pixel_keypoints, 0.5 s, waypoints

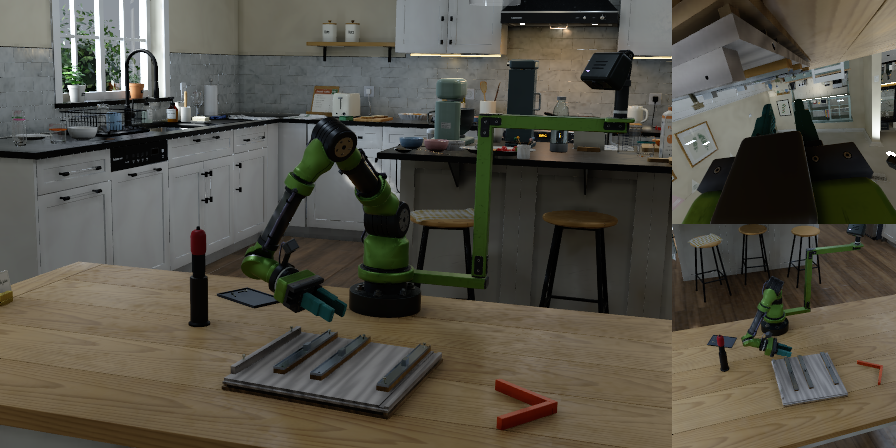R -4 174 1755, 75 42 -51, 62 -17 77, 30. Camera 1327, 2 -98 -18

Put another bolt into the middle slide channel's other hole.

R427564553430613543454608529
